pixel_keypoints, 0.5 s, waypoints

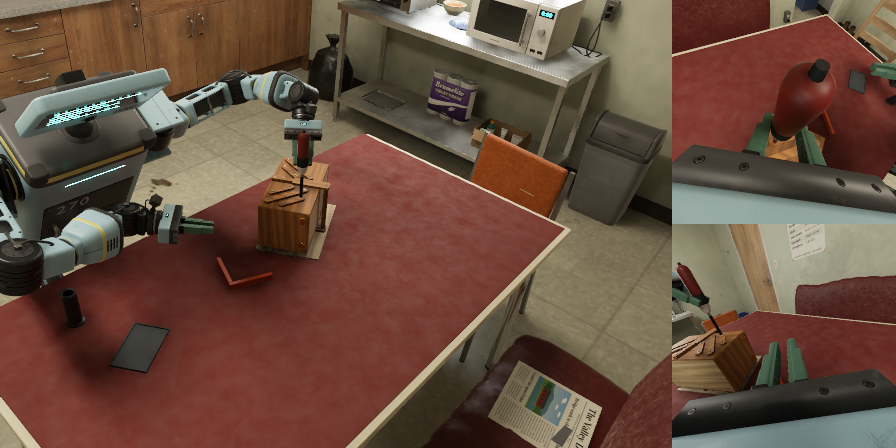R -333 9 1524, 98 10 17, 8 59 -80, 11. L -98 -184 1709, 0 98 -20, -99 -2 -10, 33. Base. Camera 1174, 8 -80 -59

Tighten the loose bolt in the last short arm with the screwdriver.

R326497500373499500372509500 L467350501459407502473408501
